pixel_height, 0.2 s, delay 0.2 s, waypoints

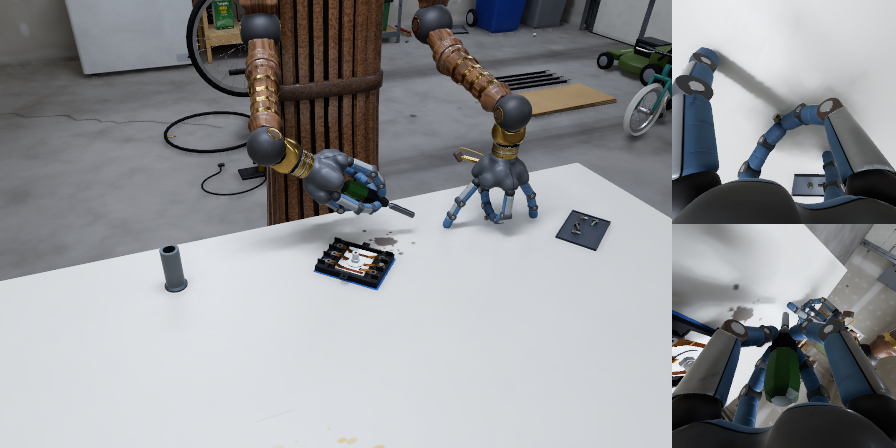R 93 635 1061, 83 53 15, 55 -83 -13, 27, tips 0 -24 178, 25 -1 178, 0 23 178, -22 -1 179. L 400 731 1127, 0 100 0, -20 0 98, 0, tips 0 9 163, 117 0 177, 0 -9 162, -116 0 177. Base. Camera 745, 0 56 83, 100 -1 0

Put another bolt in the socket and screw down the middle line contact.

R373197111500500501485t498529481i466500479m499466478r539500472 L490219008500500500500t500501500i500500500m500499500r500500500 B500500500
